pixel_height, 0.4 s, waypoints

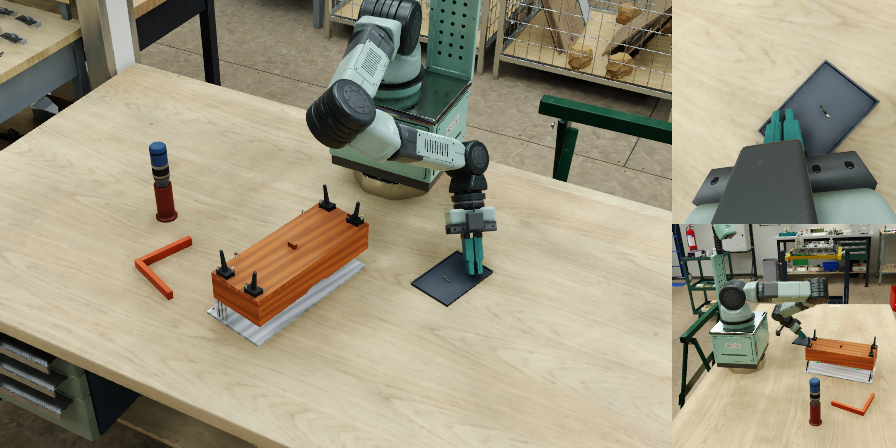R 283 1218 1451, 8 79 -61, -99 0 -13, 6. Camera 1239, 0 61 80, 100 0 0

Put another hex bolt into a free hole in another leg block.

R473265028500500500494
